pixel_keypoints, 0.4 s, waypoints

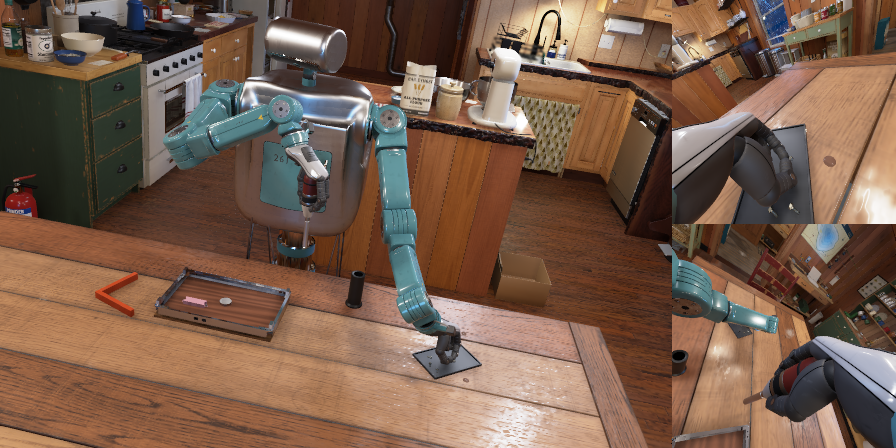R -63 -49 1375, -16 89 43, 69 41 -59, 25, tips 15 25 124, 24 66 125, 6 66 124. L 286 342 1437, 16 96 24, -59 29 -75, 0, tips 18 -39 106, 19 -51 108, 7 -45 63. Base. Camera 911, 12 -89 -44

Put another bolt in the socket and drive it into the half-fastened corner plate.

R478397506470465501478471506t503533487i498487496m500487494 L610629498613700495616695495t500495498i501505496m500500500 B500500500
